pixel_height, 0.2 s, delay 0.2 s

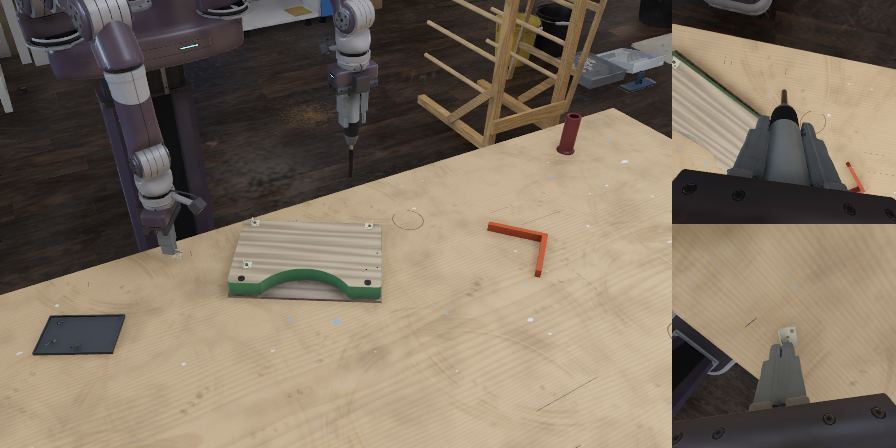R -362 855 1004, -1 100 2, -9 1 -100, 0. L 31 648 1191, 0 100 0, 89 0 46, 32. Base. Camera 899, 0 62 78, 100 1 0

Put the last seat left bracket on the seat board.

R167234078504415500499 L351116252500500500490
